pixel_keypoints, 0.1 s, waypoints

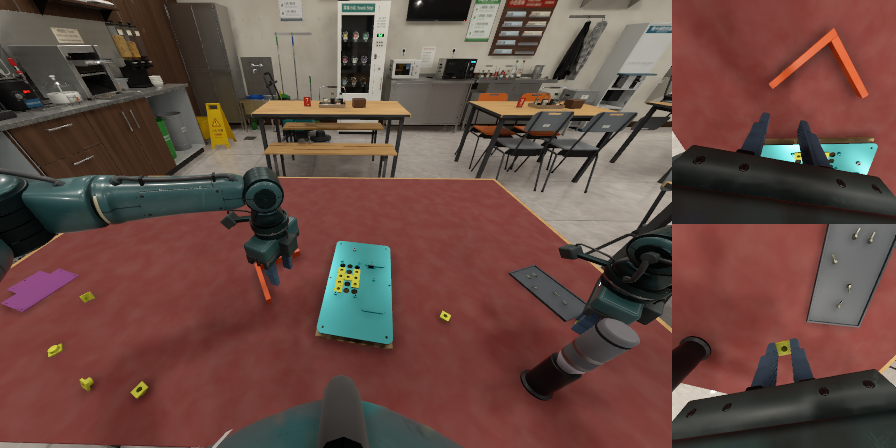R 496 201 450, 9 78 62, 78 -44 44, 19. L -123 107 503, 0 79 61, 41 -56 72, 40. Base. Camera 495, 0 -79 -61

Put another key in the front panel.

R759575544720638541724623533 L409510465432558475412590463 B500500500
